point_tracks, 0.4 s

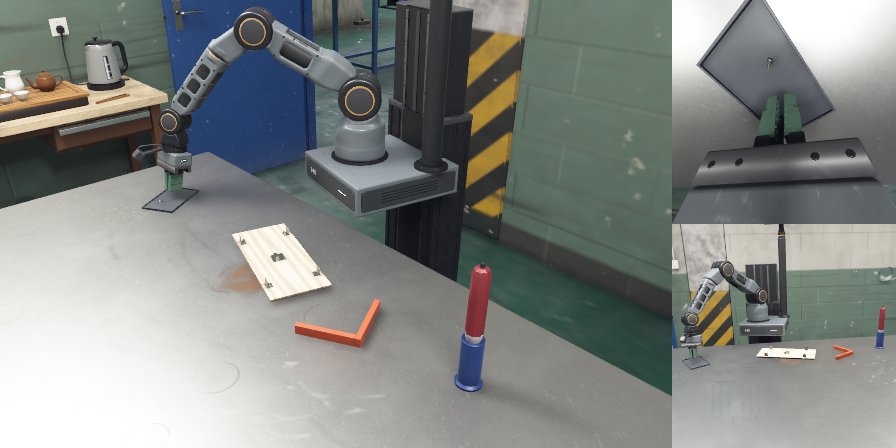R -461 -108 1682, -12 93 35, -70 -33 64, 6. Base. Camera 1477, -2 -88 -47
0: (173.6, 143.6, 1.640)
1: (175.1, 186.2, 1.673)
2: (170.3, 183.6, 1.690)
base: (0.000, 0.000, 0.000)

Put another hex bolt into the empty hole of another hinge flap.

0: (175.8, 149.4, 1.579)
1: (181.6, 193.8, 1.607)
2: (172.9, 192.9, 1.614)
